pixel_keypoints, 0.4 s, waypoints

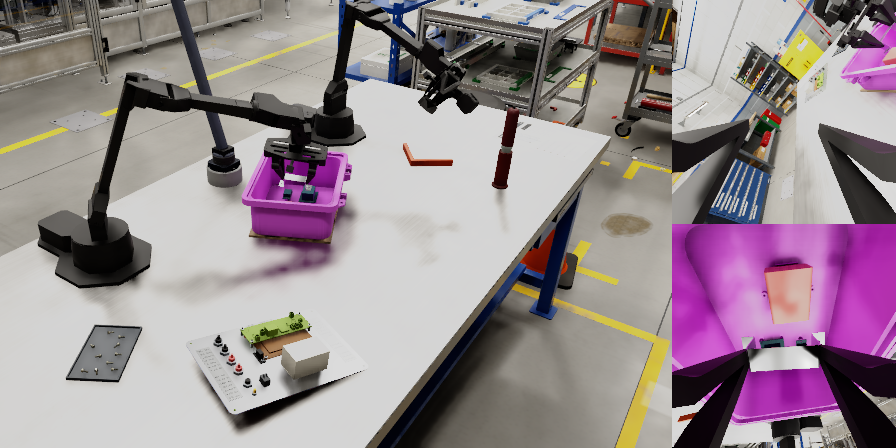R -101 -116 1596, -5 60 80, -98 -17 6, 56. L 259 -321 1663, -30 55 -78, -53 58 62, 62. Camera 852, 3 -86 -52

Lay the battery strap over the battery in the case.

R451387525464451506438447506 L622279518611320515638297524
